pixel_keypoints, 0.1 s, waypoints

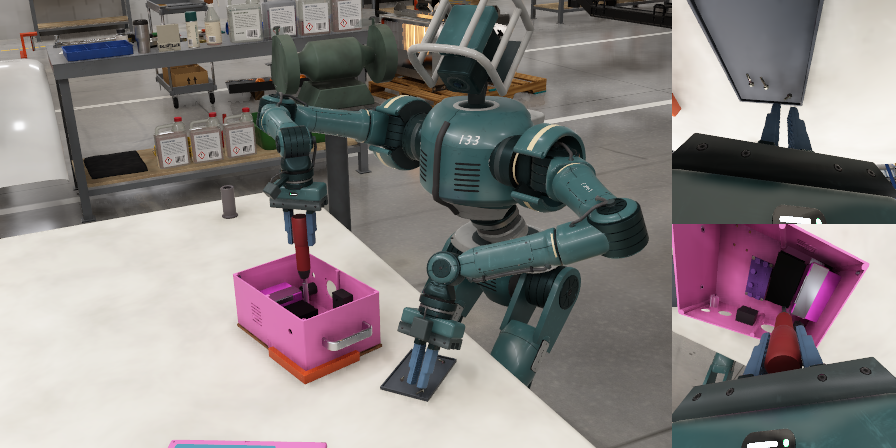R -72 30 1622, 5 93 37, -94 -8 34, 34. L 149 283 1412, -25 97 2, 76 21 -62, 12. Base. Camera 833, -5 -93 -38

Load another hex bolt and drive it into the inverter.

R462443501470525504461523497 L597635500 B500499500
